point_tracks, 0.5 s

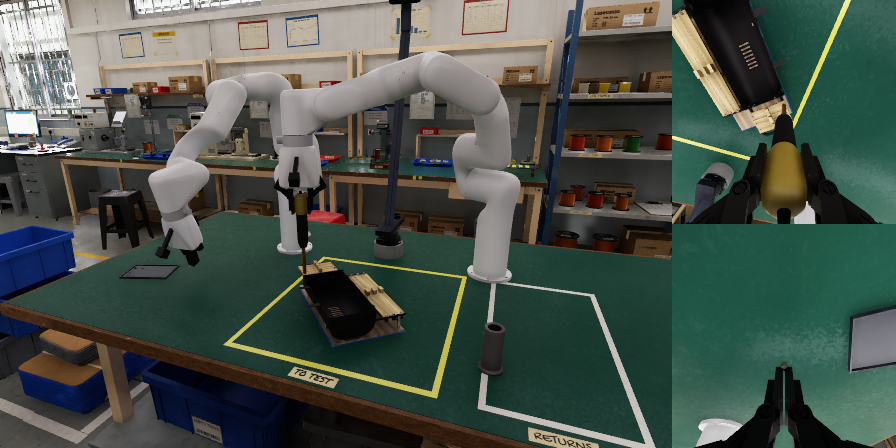R -437 101 1244, 12 85 52, -93 -9 36, 2. L -90 -52 1061, 3 95 30, -100 1 5, 35. Camera 530, -2 -95 -30
0: (178.8, 222.8, 1.181)
1: (194.2, 256.7, 1.240)
2: (188.4, 255.8, 1.248)
10: (297.8, 156.6, 1.025)
11: (289.7, 203.2, 1.062)
12: (310.6, 202.9, 1.059)

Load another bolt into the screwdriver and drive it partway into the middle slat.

0: (203.1, 221.6, 1.177)
1: (210.0, 254.8, 1.243)
2: (203.1, 255.8, 1.236)
10: (298.4, 158.6, 1.026)
11: (296.8, 205.0, 1.062)
12: (304.4, 204.9, 1.061)
